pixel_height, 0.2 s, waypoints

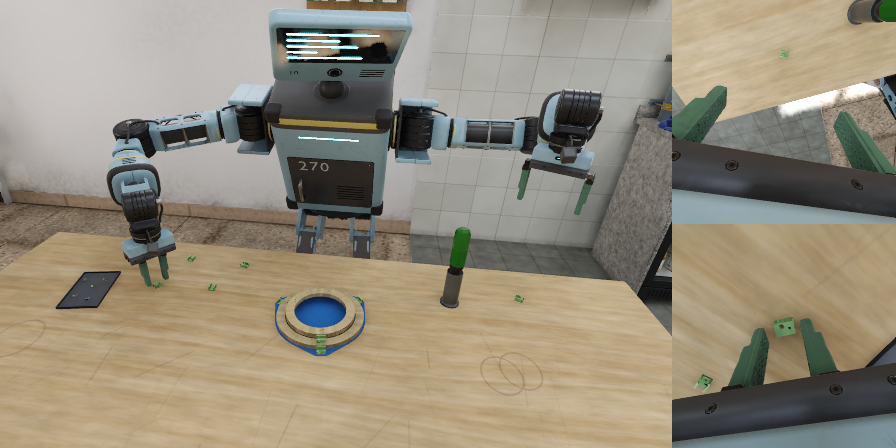R -451 629 857, 0 100 0, -71 0 -70, 34. L 492 374 830, 0 100 0, -80 0 60, 110. Base. Camera 656, 1 47 88, 100 -2 0

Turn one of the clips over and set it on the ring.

R156279020500500500500 L548200282 B500500500
